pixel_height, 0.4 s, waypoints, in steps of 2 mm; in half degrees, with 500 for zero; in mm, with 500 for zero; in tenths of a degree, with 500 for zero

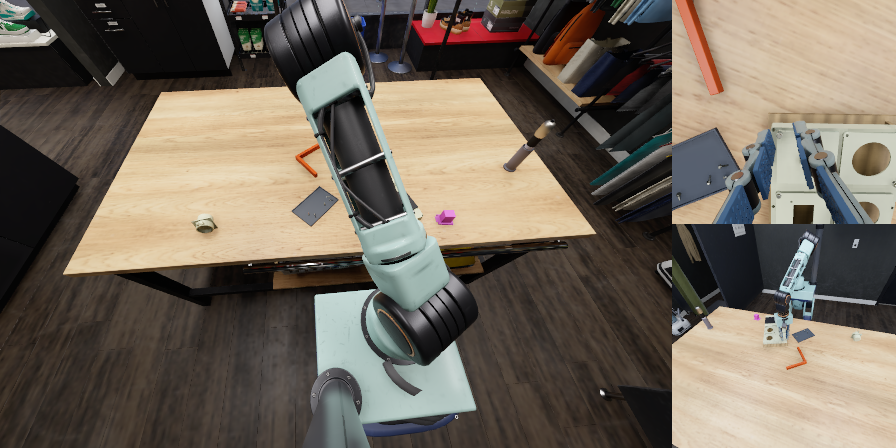R 18 580 605, 0 100 0, 75 0 66, 24. Base. Camera 1428, 0 87 50, 100 0 0

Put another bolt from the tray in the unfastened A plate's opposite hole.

R340158426500461500502 B500500500
